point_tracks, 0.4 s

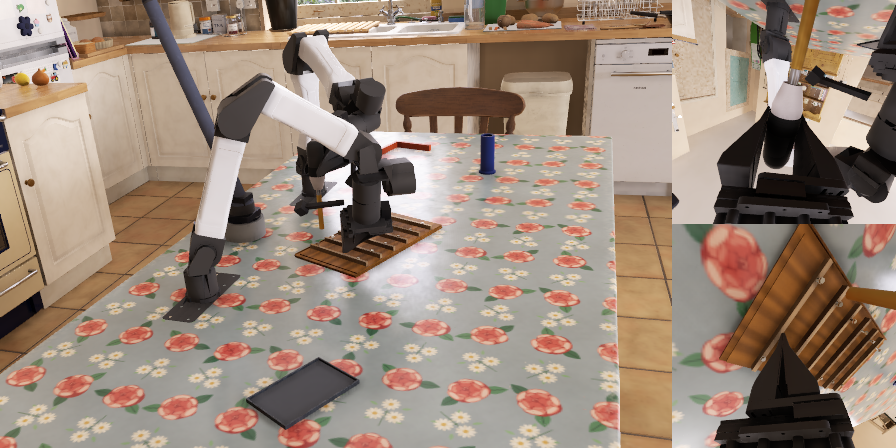R 20 52 1443, 2 72 69, -15 -68 72, 0. L -45 -112 1437, -69 46 -55, 70 22 -68, 36. Camera 1389, -7 -92 -38
0: (343.8, 206.0, 1.360)
1: (345.2, 250.9, 1.436)
2: (343.7, 244.3, 1.450)
10: (351.9, 147.3, 1.504)
11: (322.6, 172.2, 1.418)
12: (304.8, 167.8, 1.456)

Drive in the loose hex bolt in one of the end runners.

0: (343.9, 205.9, 1.360)
1: (345.2, 250.8, 1.436)
2: (343.7, 244.2, 1.451)
10: (350.6, 150.8, 1.504)
11: (319.5, 175.6, 1.422)
12: (304.9, 171.9, 1.453)
